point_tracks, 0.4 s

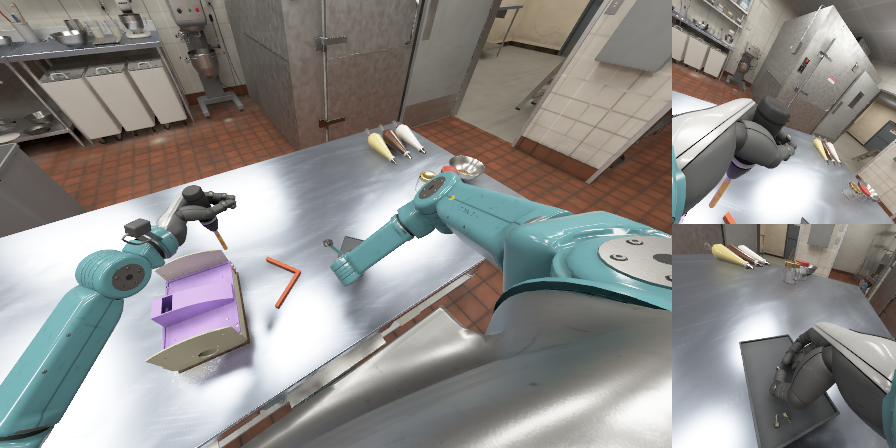R 61 109 794, -26 24 93, 86 -38 34, 2, tips 18 34 107, 19 60 108, 6 43 74. L -233 -51 493, 82 -24 53, 53 67 -52, 0, tips 15 -43 122, 21 -47 124, 5 -40 122. Base. Head -31 49. Camera 673, 0 -66 -75
0: (365.3, 249.4, 0.682)
1: (349.5, 255.2, 0.790)
2: (354.8, 252.5, 0.798)
3: (0.018, 0.034, 0.107)
4: (0.019, 0.060, 0.108)
5: (0.006, 0.043, 0.074)
10: (162.2, 211.3, 0.430)
11: (230.2, 202.8, 0.488)
12: (227.6, 197.2, 0.498)
13: (0.015, -0.043, 0.122)
14: (0.021, -0.047, 0.124)
15: (0.005, -0.040, 0.122)
base: (0.000, 0.000, 0.000)
head: (-0.542, 0.854)

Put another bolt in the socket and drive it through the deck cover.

0: (365.2, 249.9, 0.684)
1: (349.5, 255.6, 0.792)
2: (354.7, 252.9, 0.800)
5: (0.006, 0.044, 0.074)
10: (161.9, 210.9, 0.429)
11: (230.1, 202.7, 0.487)
12: (227.5, 197.0, 0.498)
13: (0.027, -0.073, 0.105)
14: (0.017, -0.014, 0.101)
15: (0.005, -0.033, 0.117)
head: (-0.540, 0.854)
